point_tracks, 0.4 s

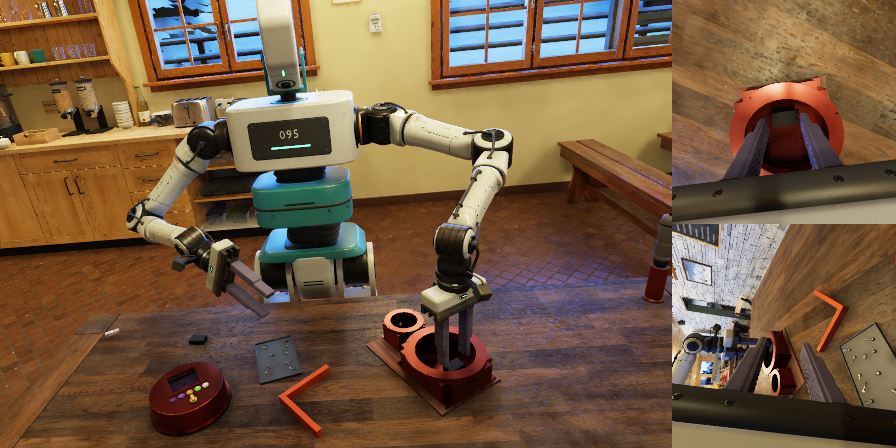R -158 173 992, 77 50 -40, -26 82 52, 50. L 244 269 928, 10 91 39, -86 28 -43, 47. Base. Camera 718, -10 -91 -40
0: (227.4, 271.8, 1.040)
1: (266.6, 289.5, 0.974)
2: (261.0, 312.4, 1.010)
10: (453.0, 303.8, 0.881)
11: (440.6, 359.3, 0.914)
12: (464.7, 346.3, 0.942)
base: (0.000, 0.000, 0.000)

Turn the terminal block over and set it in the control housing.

0: (227.5, 271.8, 1.041)
1: (266.5, 289.5, 0.974)
2: (260.9, 312.4, 1.010)
10: (453.1, 284.4, 0.863)
11: (440.4, 341.6, 0.896)
12: (464.9, 328.9, 0.925)
